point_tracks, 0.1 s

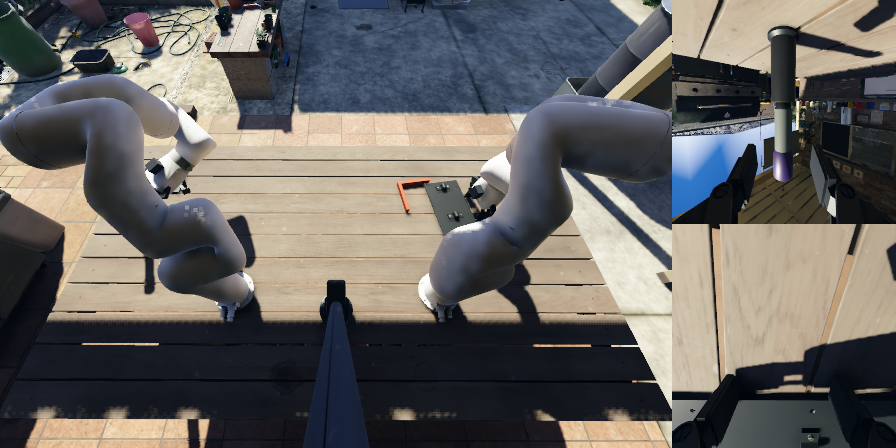R 528 -71 905, 1 45 89, 15 88 -45, 89. L -617 -94 757, -72 69 -7, 67 66 -34, 56. Camera 788, 0 -46 -89
0: (491.3, 185.9, 0.798)
1: (467.4, 192.8, 0.929)
2: (479.2, 216.9, 0.880)
10: (170.9, 168.1, 0.765)
11: (146.9, 201.0, 0.744)
12: (137.5, 186.3, 0.770)

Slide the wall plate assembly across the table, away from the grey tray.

0: (484.7, 186.7, 0.798)
1: (461.4, 193.7, 0.930)
2: (472.8, 217.8, 0.880)
10: (170.9, 168.1, 0.765)
11: (146.9, 201.0, 0.744)
12: (137.6, 186.2, 0.770)
